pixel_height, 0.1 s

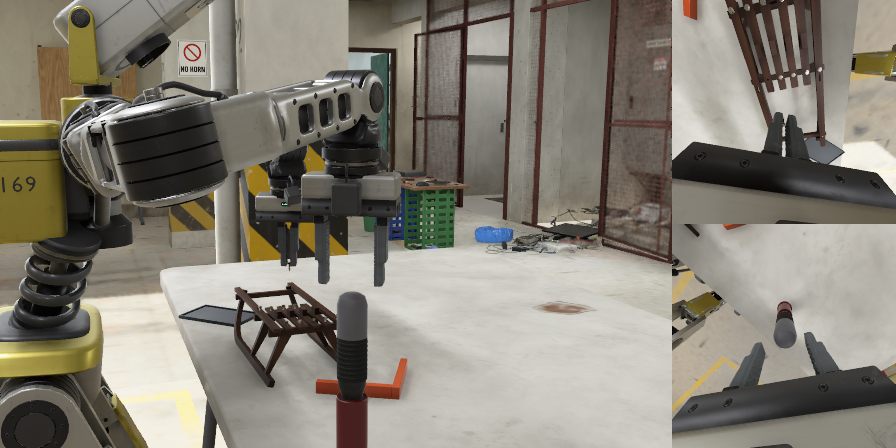R 18 198 841, 0 100 0, 98 0 -19, 56. L -87 275 1290, 0 100 6, -100 -1 7, 6. Base. Camera 447, 0 16 99, 100 0 0

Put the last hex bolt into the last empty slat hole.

R350273249500500500500 L298265164512487499498
